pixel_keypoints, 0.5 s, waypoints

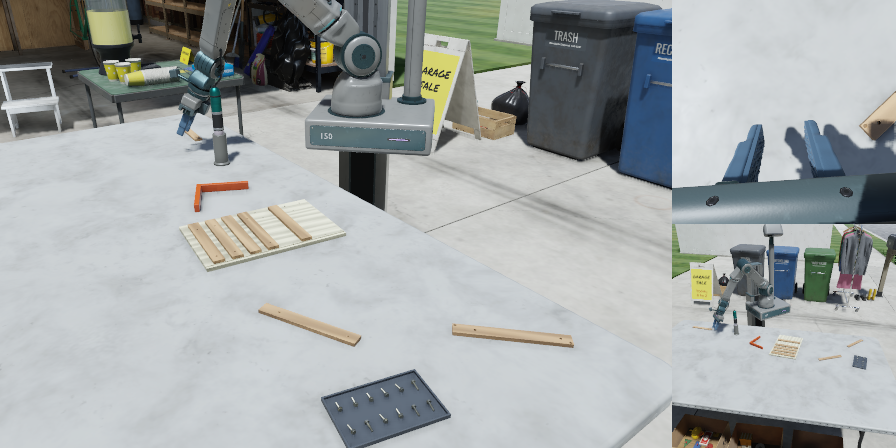R -466 -291 1683, -46 77 45, 14 -44 89, 36. Base. Camera 556, 0 -90 -44

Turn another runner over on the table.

R366304523350352540367346536
